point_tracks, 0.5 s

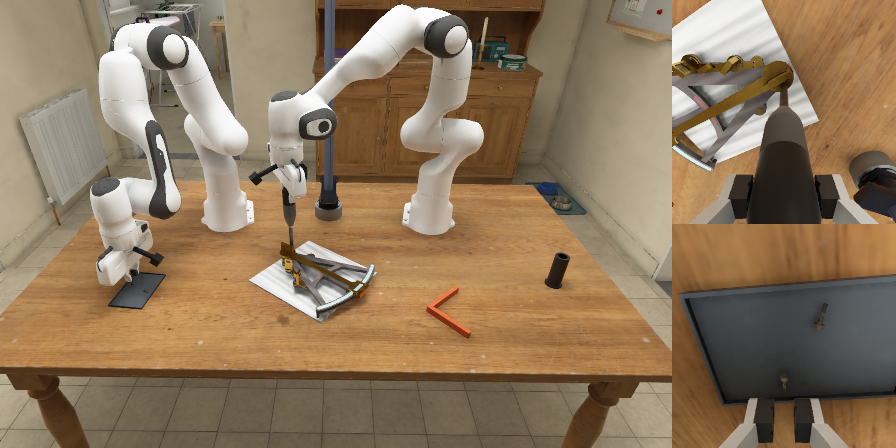R -580 142 1235, -2 85 53, -20 52 -83, 12. L -136 -86 1250, -2 86 52, -41 -48 78, 37. Camera 822, 1 -85 -53
0: (120.4, 238.0, 1.171)
1: (134.0, 269.7, 1.248)
2: (127.4, 276.6, 1.221)
10: (286.0, 154.1, 1.188)
11: (284.5, 189.0, 1.272)
12: (291.1, 197.5, 1.227)

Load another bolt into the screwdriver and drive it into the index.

0: (120.4, 238.0, 1.171)
1: (134.1, 269.7, 1.248)
2: (127.4, 276.6, 1.221)
10: (286.2, 155.4, 1.190)
11: (285.2, 191.0, 1.270)
12: (290.6, 198.0, 1.233)
